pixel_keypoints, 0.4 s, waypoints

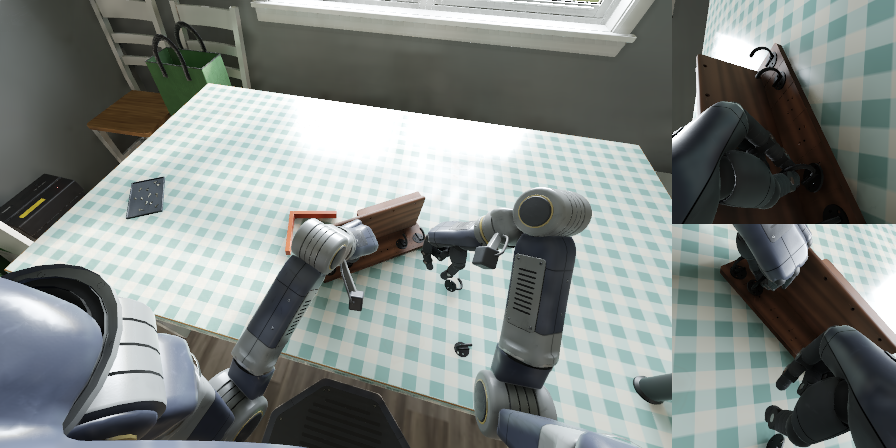R 208 93 570, 2 75 66, -67 -48 57, 8, tips 15 30 124, 15 63 126, 7 44 74, -10 40 66, -21 39 59. L 34 72 653, -23 31 92, -88 34 -33, 0, tips 15 -41 125, 16 -53 125, 6 -44 71, -10 -41 64, -22 -39 57. Base. Head 15 53. Camera 623, 0 -60 -80

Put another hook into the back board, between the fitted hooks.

R617526463614589478602586463t500500500i500500500m500500499l500500500 L530525500t500499499i500501499m500500500r500500500l500500500 B500500500
